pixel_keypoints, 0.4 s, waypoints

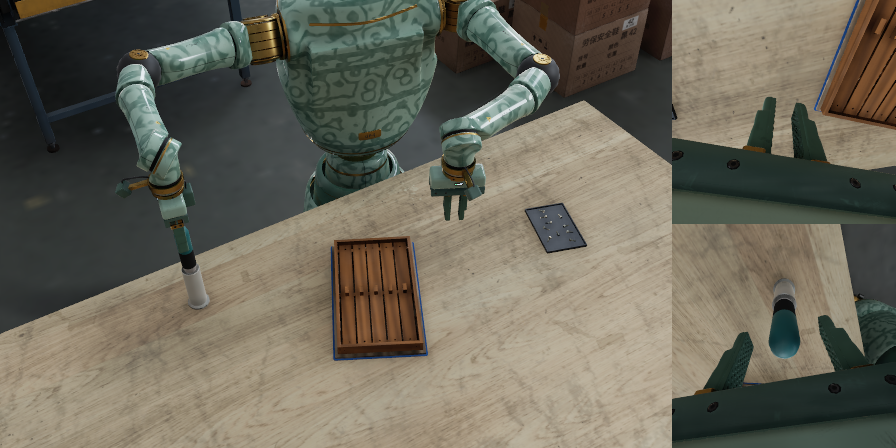R -321 20 1678, 5 72 69, -32 -65 69, 70. L 256 -23 1773, 4 71 70, -100 5 1, 19. Base. Camera 1374, -5 -72 -69

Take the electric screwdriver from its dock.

R338470518352551521346516513 L620420500
